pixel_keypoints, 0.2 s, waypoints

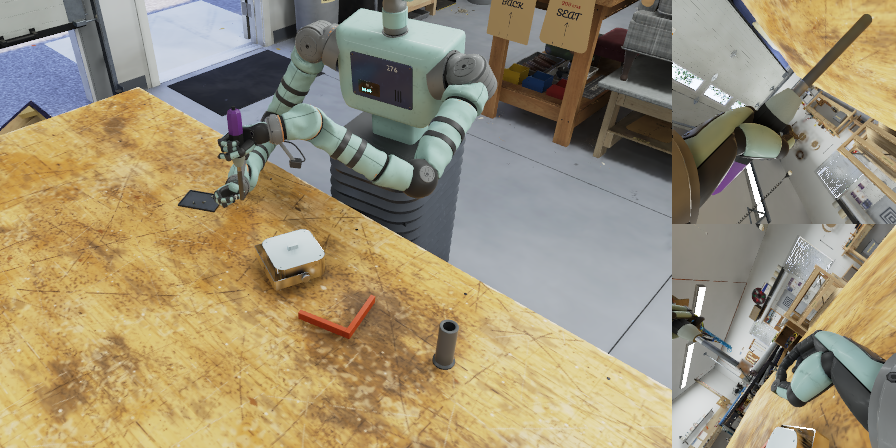R -247 -61 1514, 54 28 -79, -83 34 -44, 0, tips 15 33 90, 16 43 91, 6 37 59. L -245 -149 1285, -60 53 -60, 79 32 -52, 0, tips 30 -53 87, 17 -30 60, 5 -29 59. Base. Camera 1026, 0 -79 -61

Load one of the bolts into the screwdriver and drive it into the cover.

R382446500t500501500i501499499m500500501 L417342519380378523374375524t498489493i501491482m500492486 B500500500
